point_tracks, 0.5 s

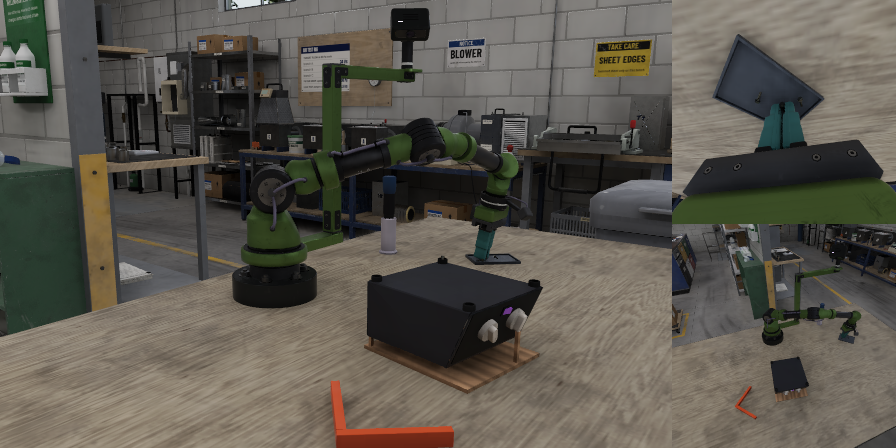R 361 72 1459, -15 94 31, -62 16 -77, 7. Camera 378, 0 -98 -20
0: (491.8, 206.0, 1.423)
1: (483.0, 251.0, 1.470)
2: (478.5, 253.1, 1.449)

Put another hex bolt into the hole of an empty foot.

0: (492.4, 196.3, 1.417)
1: (483.5, 241.9, 1.463)
2: (479.1, 243.7, 1.444)
